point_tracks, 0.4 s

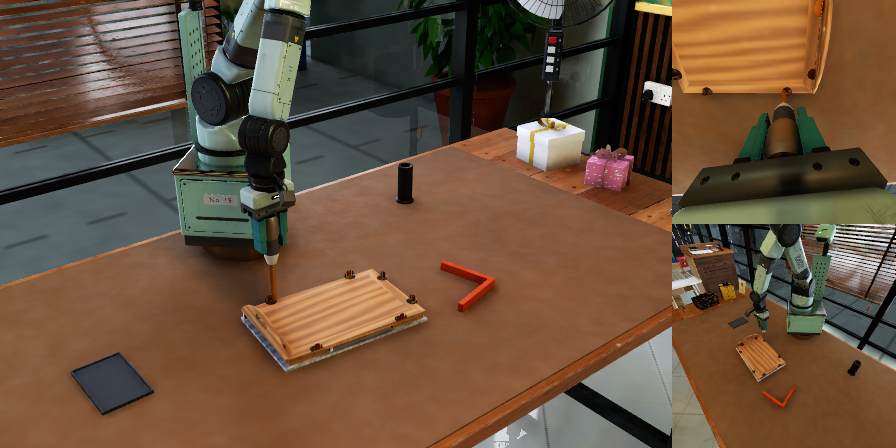R -129 35 1526, 2 88 47, -76 32 -57, 37. Camera 875, -2 -89 -45
0: (266.1, 185.7, 1.470)
1: (281.1, 236.2, 1.543)
2: (257.7, 245.8, 1.510)

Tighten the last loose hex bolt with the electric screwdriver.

0: (266.1, 187.8, 1.472)
1: (279.3, 238.9, 1.542)
2: (259.8, 246.9, 1.515)
